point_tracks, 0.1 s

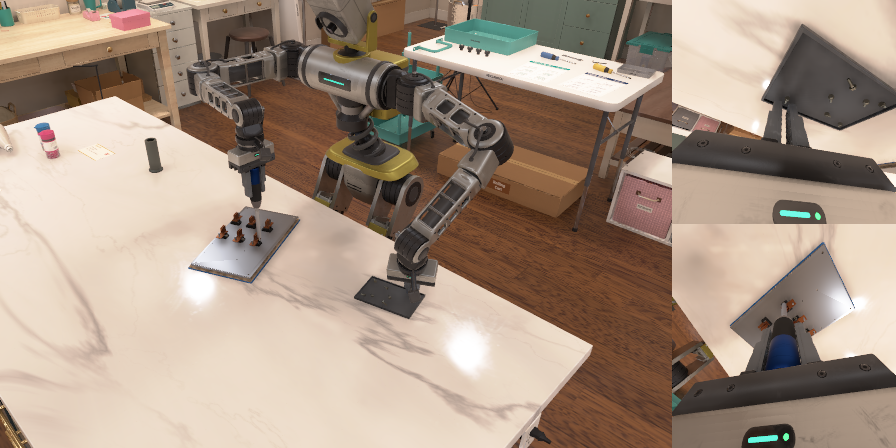R -209 -89 1488, 1 85 53, -71 38 -59, 31. L 187 158 1411, 11 54 83, -97 -14 22, 8. Base. Camera 1683, 0 -84 -54
0: (249.8, 145.7, 1.424)
1: (261.7, 185.0, 1.503)
2: (246.0, 191.8, 1.473)
10: (411.3, 264.0, 1.311)
11: (405.9, 286.7, 1.414)
12: (417.1, 288.5, 1.408)
base: (0.000, 0.000, 0.000)

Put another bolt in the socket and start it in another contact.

0: (249.9, 146.6, 1.427)
1: (257.1, 187.8, 1.497)
2: (251.0, 190.5, 1.485)
10: (411.1, 265.1, 1.312)
11: (405.6, 287.6, 1.416)
12: (417.3, 289.5, 1.409)
